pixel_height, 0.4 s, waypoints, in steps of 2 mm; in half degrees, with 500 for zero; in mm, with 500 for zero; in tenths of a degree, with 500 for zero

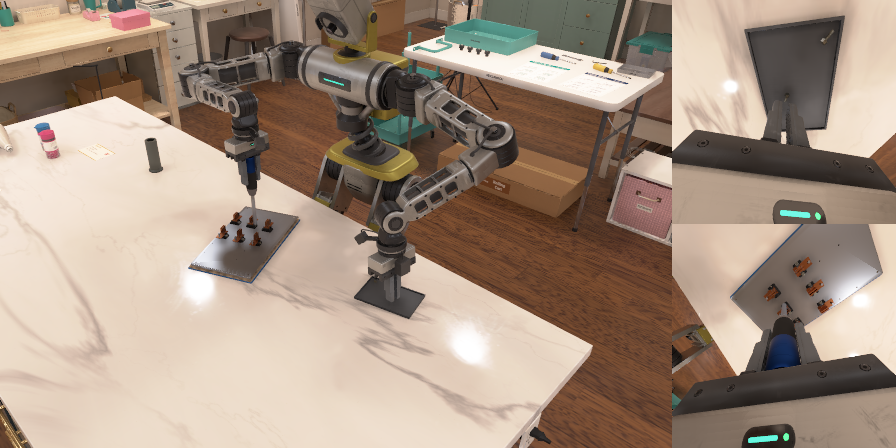R -234 748 1385, 1 100 -2, -71 0 -71, 31. L 134 893 1068, 6 99 -8, 76 0 64, 8. Base. Camera 1683, 0 54 84, 100 0 0

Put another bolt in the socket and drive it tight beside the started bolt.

R250177467500500500469 L392296391500500500501 B500500500
